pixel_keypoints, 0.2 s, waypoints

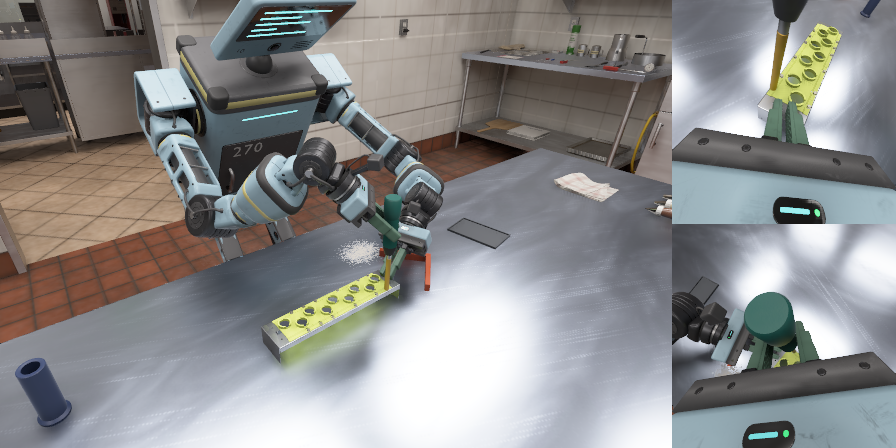R 114 12 805, 73 61 29, -6 49 -87, 29. L 117 108 911, -47 80 -37, -83 -27 48, 7. Base. Camera 601, 0 -87 -49

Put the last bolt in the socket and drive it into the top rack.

R512448495556502481556509512 L572508501544569504557576501 B500500500
